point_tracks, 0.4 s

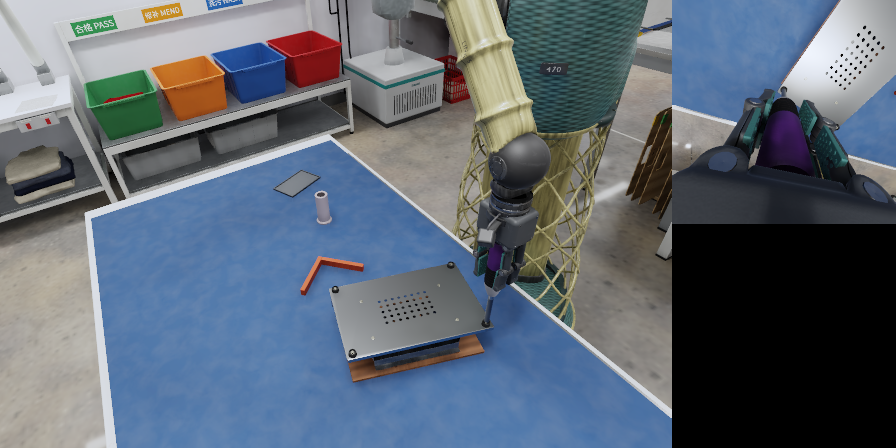R 294 86 798, 8 79 61, -50 -50 71, 35. Base. Camera 831, -9 -78 -61
0: (505.7, 217.7, 0.725)
1: (506.7, 278.3, 0.779)
2: (484.1, 261.2, 0.817)
base: (0.000, 0.000, 0.000)

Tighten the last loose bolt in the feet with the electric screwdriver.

0: (505.0, 219.7, 0.728)
1: (504.4, 278.5, 0.785)
2: (485.8, 264.5, 0.817)
